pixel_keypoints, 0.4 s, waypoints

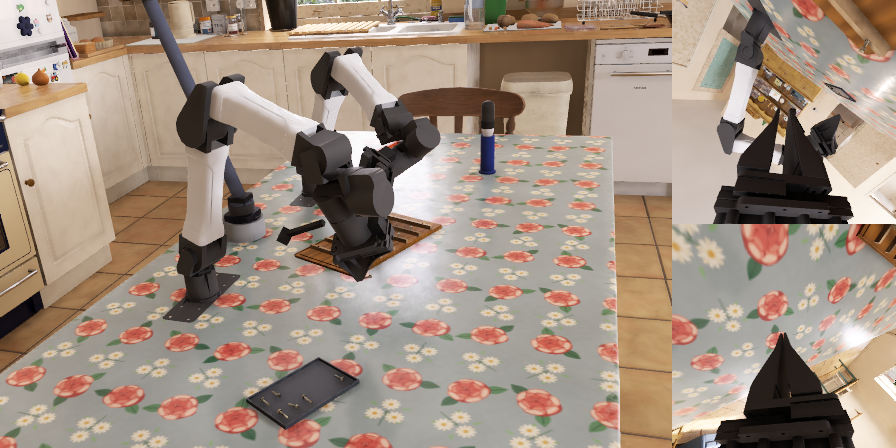R 38 89 1173, 46 69 57, 13 -68 72, 2. L 26 -37 1395, -72 49 -49, 69 58 -43, 12. Camera 1389, -7 -92 -38

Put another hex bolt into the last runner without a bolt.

R486482552520537564518527560 L548433493513478492502465492
